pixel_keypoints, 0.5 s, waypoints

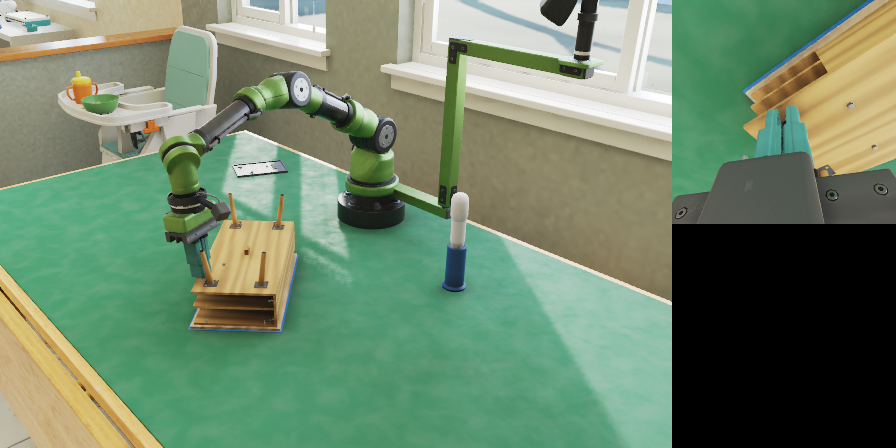R -251 84 1280, 9 92 38, 47 -38 80, 6. Camera 717, 0 -91 -42

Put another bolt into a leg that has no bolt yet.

R354480502362572504368565500
